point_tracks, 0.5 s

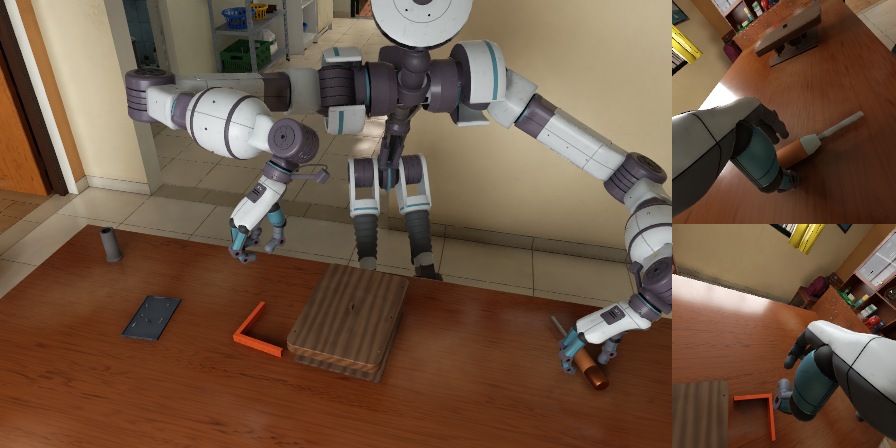R -160 67 1148, 2 83 56, -80 35 -49, 10, tips 24 37 133, 26 80 135, 9 54 93. L 559 303 1210, 1 83 56, 98 -11 14, 62, tips 21 -17 153, 33 -99 154, 9 -99 154. Base. Camera 971, -2 -83 -56
0: (253.7, 206.6, 1.081)
1: (265.6, 251.8, 1.156)
2: (253.3, 257.2, 1.141)
3: (0.024, 0.037, 0.133)
4: (0.026, 0.080, 0.135)
5: (0.009, 0.054, 0.093)
10: (599.6, 319.7, 1.142)
11: (602.4, 356.0, 1.216)
12: (568.7, 361.5, 1.204)
13: (0.021, -0.017, 0.153)
14: (0.033, -0.099, 0.154)
15: (0.009, -0.099, 0.154)
base: (0.000, 0.000, 0.000)

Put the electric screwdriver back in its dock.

3: (0.024, 0.036, 0.134)
5: (0.009, 0.055, 0.092)
10: (598.5, 322.5, 1.147)
11: (601.4, 358.5, 1.220)
12: (567.7, 364.0, 1.209)
13: (0.021, -0.017, 0.154)
15: (0.009, -0.100, 0.154)
